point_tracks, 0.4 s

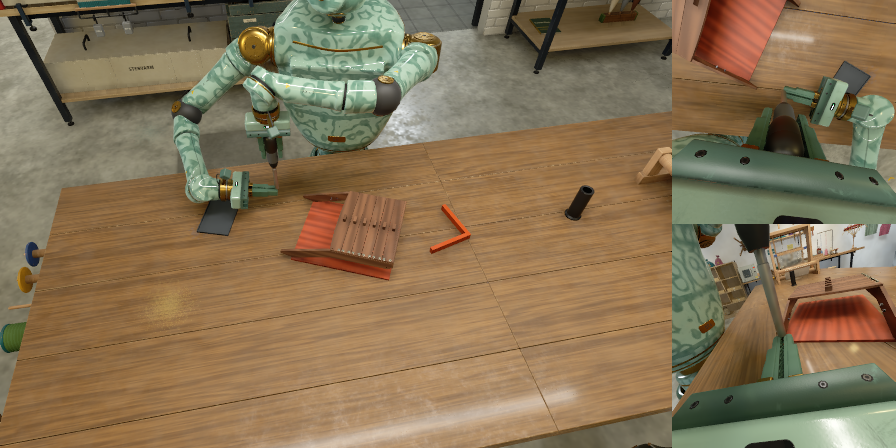R -184 -99 1378, 99 1 12, 7 76 -64, 3. L -173 -193 1265, 0 65 76, -100 5 -5, 34. Base. Camera 1068, 0 -64 -77
0: (231.4, 188.7, 1.363)
1: (272.8, 186.9, 1.385)
2: (272.7, 192.4, 1.370)
10: (266.1, 115.6, 1.173)
11: (261.1, 152.5, 1.264)
12: (281.0, 151.5, 1.266)
base: (0.000, 0.000, 0.000)

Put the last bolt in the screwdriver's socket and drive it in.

0: (231.3, 188.4, 1.361)
1: (272.8, 186.0, 1.383)
2: (272.7, 192.0, 1.367)
10: (265.8, 114.3, 1.170)
11: (267.1, 151.1, 1.261)
12: (274.6, 150.7, 1.262)
